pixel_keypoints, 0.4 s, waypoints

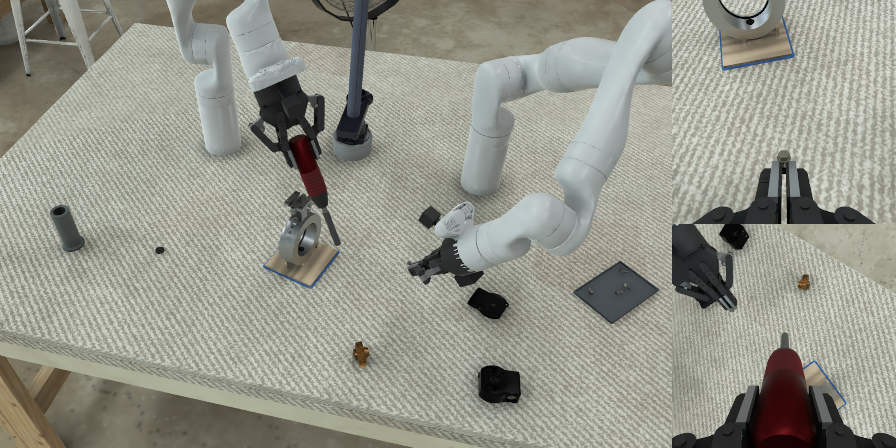R -58 -125 1055, 33 83 45, -89 43 -14, 34. L 157 81 1157, -50 26 82, 66 -50 56, 3. Camera 989, 0 -71 -70

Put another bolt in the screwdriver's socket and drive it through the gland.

R439291500476381499454396500 L578548495536552491531560493
